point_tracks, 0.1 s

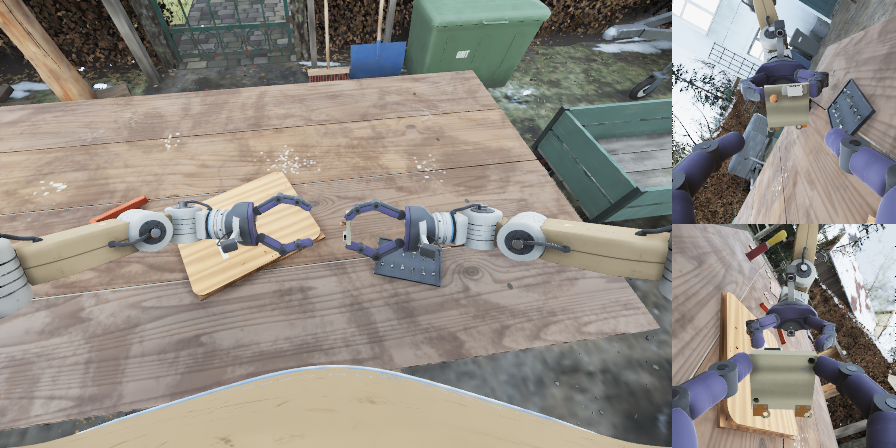R 32 13 537, -100 3 6, -5 -90 -43, 43, tips 0 -31 146, 0 29 146. L -61 2 552, 100 1 0, 0 89 46, 60, tips 0 39 146, 0 -38 147. Base. Head 0 57. Camera 605, 0 -54 -84
0: (416.0, 228.2, 0.530)
1: (352.2, 244.2, 0.550)
2: (351.3, 214.5, 0.524)
3: (0.000, -0.031, 0.146)
4: (0.000, 0.029, 0.146)
10: (242.5, 223.5, 0.553)
11: (304.9, 241.5, 0.570)
12: (303.0, 205.1, 0.534)
13: (0.000, 0.039, 0.146)
14: (0.000, -0.038, 0.147)
base: (0.000, 0.000, 0.000)
head: (-0.001, 0.994)

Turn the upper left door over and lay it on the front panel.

0: (405.6, 228.1, 0.536)
1: (342.0, 238.8, 0.547)
2: (342.3, 216.1, 0.526)
3: (0.000, -0.009, 0.139)
4: (0.000, -0.003, 0.134)
10: (248.0, 223.2, 0.552)
11: (310.2, 241.7, 0.570)
12: (308.7, 204.3, 0.533)
